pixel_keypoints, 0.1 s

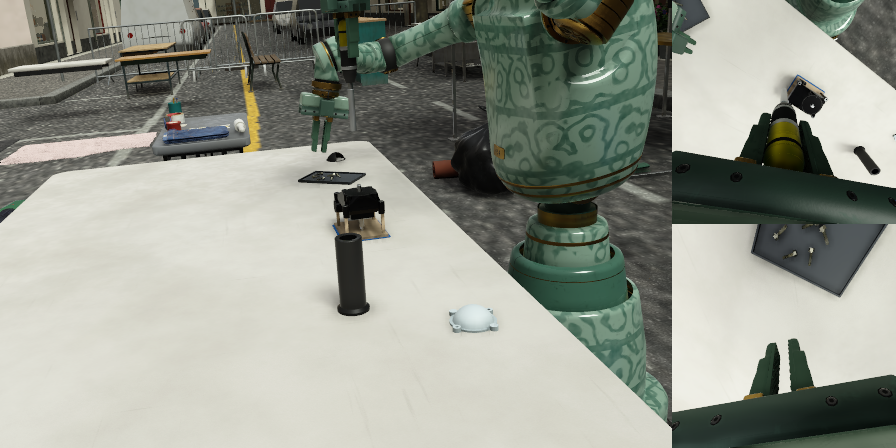R -40 -183 1620, -12 96 25, 97 7 21, 12. L 23 -335 1329, 7 95 30, 47 24 -85, 31. Base. Camera 428, -8 -95 -31

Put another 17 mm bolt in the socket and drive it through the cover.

R487309516474383519487385513 L507147499516242503506241496
